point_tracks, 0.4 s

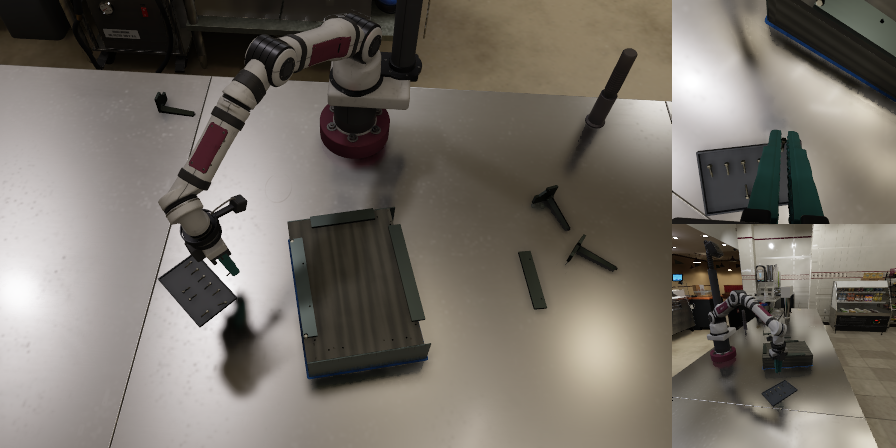R -208 86 1177, 19 49 85, 54 67 -51, 6. Camera 1108, 0 -54 -84
0: (208.2, 238.3, 1.075)
1: (227.9, 261.7, 1.183)
2: (233.7, 270.9, 1.170)

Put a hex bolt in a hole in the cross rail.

0: (216.3, 232.4, 1.075)
1: (251.4, 250.2, 1.178)
2: (254.7, 257.8, 1.167)
